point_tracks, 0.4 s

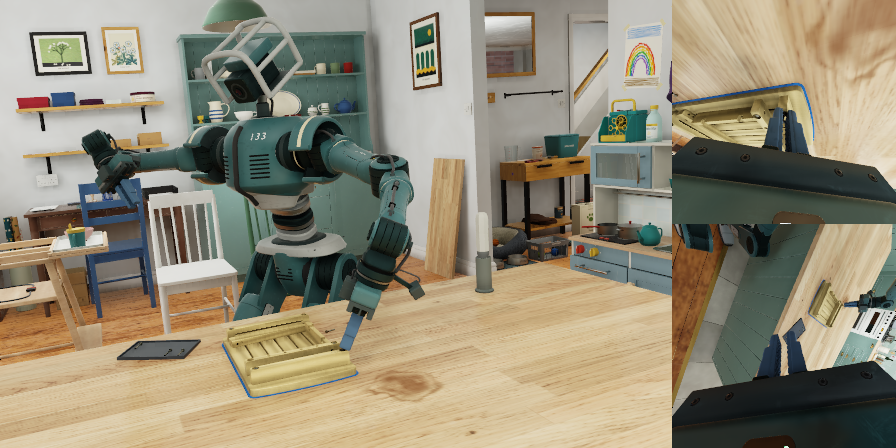R -536 -58 1576, 57 78 -26, 69 -62 -37, 10. L 21 214 1092, -34 91 23, -14 19 -97, 6. Base. Camera 447, -8 -98 -16
0: (110.5, 166.5, 1.608)
1: (128.6, 204.5, 1.581)
2: (135.0, 197.3, 1.570)
10: (369.7, 281.5, 1.065)
11: (345.6, 342.7, 1.079)
12: (347.3, 337.3, 1.104)
base: (0.000, 0.000, 0.000)

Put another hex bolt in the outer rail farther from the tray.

10: (369.7, 282.7, 1.064)
11: (345.8, 343.4, 1.081)
12: (347.1, 339.2, 1.101)
